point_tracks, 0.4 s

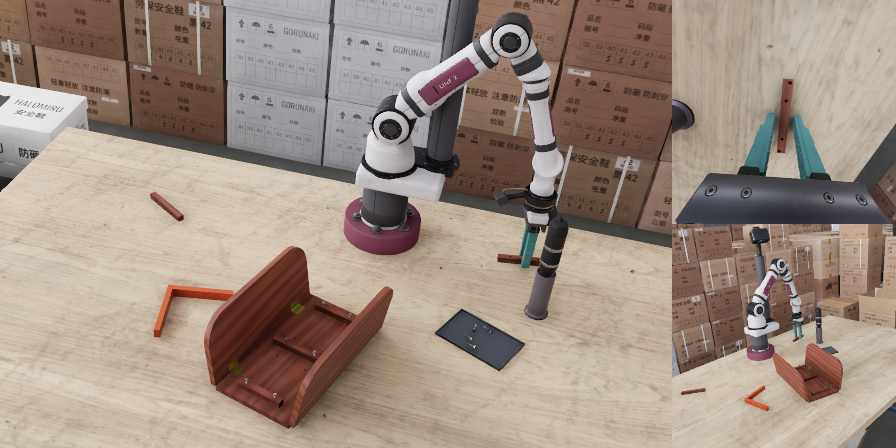R 412 72 1947, -7 80 59, 7 -58 81, 26. Camera 1195, 7 -80 -59
0: (535.1, 211.4, 1.877)
1: (525.1, 262.7, 1.929)
2: (523.1, 249.7, 1.966)

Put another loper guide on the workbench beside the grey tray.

0: (535.1, 211.5, 1.877)
1: (524.6, 259.1, 1.939)
2: (523.7, 253.4, 1.956)
